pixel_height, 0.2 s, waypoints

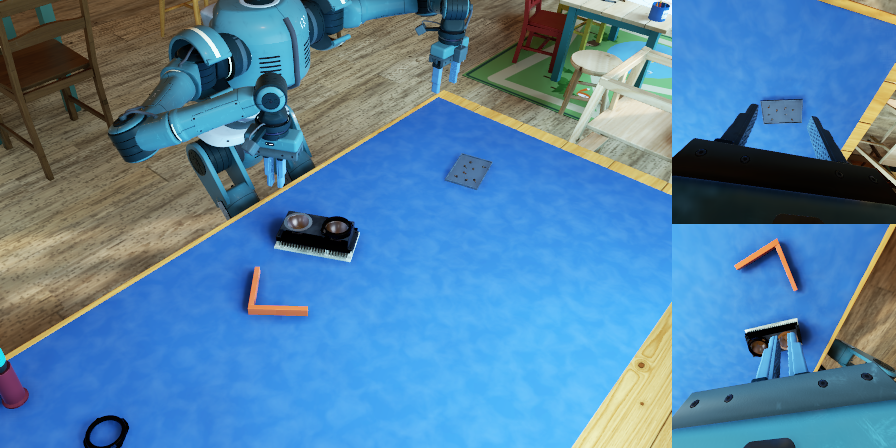R -116 801 1077, 0 100 0, -97 0 24, 12. L 306 807 1533, 0 100 0, 68 0 73, 70. Base. Camera 1056, 1 65 76, 100 -2 0

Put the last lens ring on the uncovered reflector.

R275179256500500500500 L444082249 B501469500
